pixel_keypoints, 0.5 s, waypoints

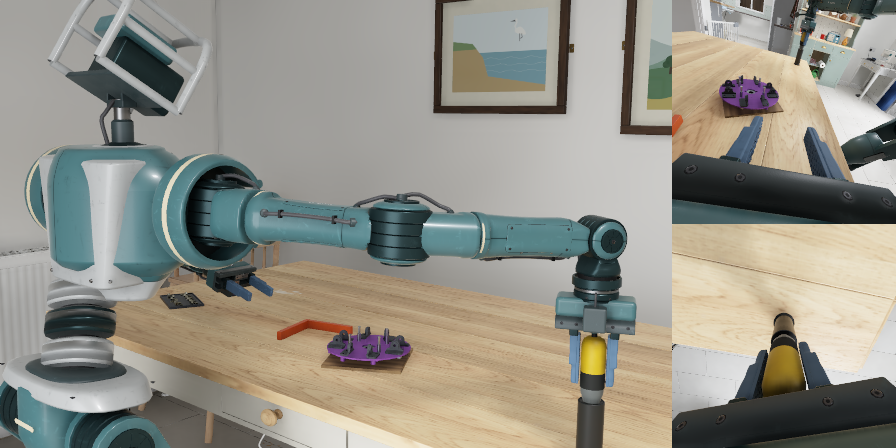R 382 226 1190, 0 99 14, 95 5 -32, 38. L -178 157 1817, 70 35 -62, -68 10 -72, 54. Base. Camera 543, 0 -99 -14

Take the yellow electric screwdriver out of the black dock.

R758591499747707494761709504 L389571500409605500433597500
